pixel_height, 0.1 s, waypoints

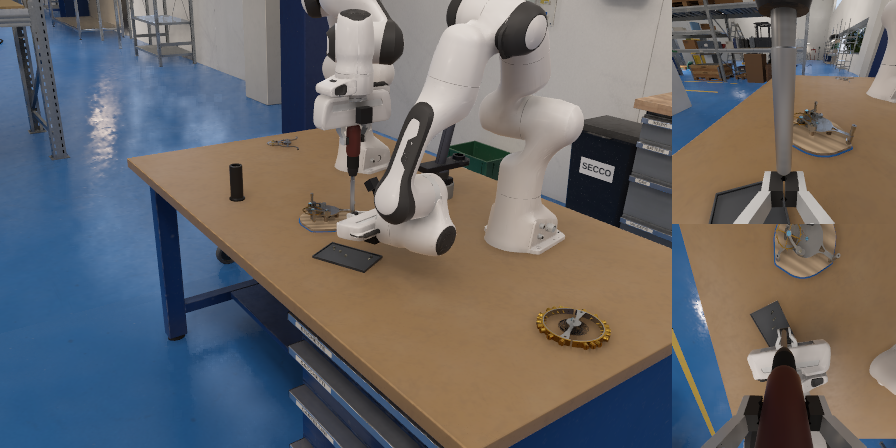R 49 417 1455, 1 100 -2, 83 0 56, 35. L 57 613 1446, -69 11 72, 72 0 69, 2. Camera 713, 1 40 92, 100 -2 0

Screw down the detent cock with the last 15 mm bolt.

R352138293500500500465 L353215101500500500498
